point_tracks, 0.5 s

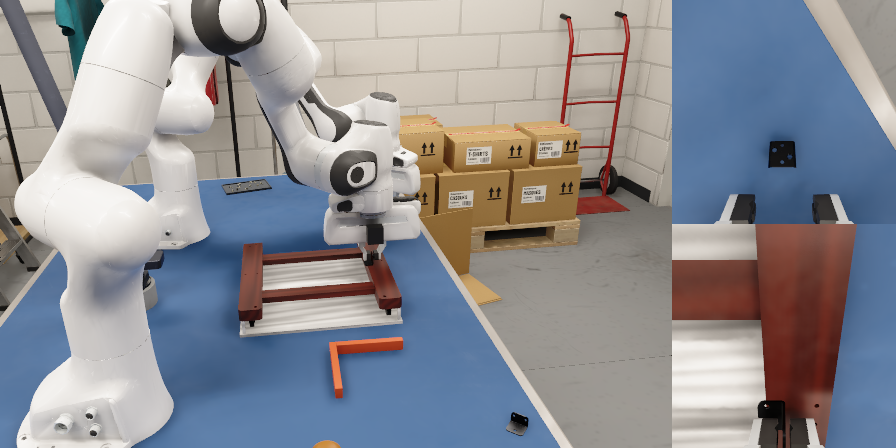R 77 64 1260, 3 93 37, 99 -7 9, 7. L 129 -64 1604, 4 92 38, 85 17 -50, 36. Camera 618, -3 -92 -38
0: (370.4, 200.0, 1.216)
1: (364.6, 253.6, 1.259)
2: (377.4, 252.6, 1.262)
10: (382.3, 156.7, 1.558)
11: (391.8, 201.1, 1.590)
12: (373.3, 198.0, 1.618)

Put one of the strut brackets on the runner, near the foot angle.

0: (370.4, 200.0, 1.216)
1: (364.3, 253.5, 1.259)
2: (377.6, 252.5, 1.261)
10: (381.7, 166.6, 1.567)
11: (391.2, 210.5, 1.599)
12: (372.7, 207.3, 1.627)
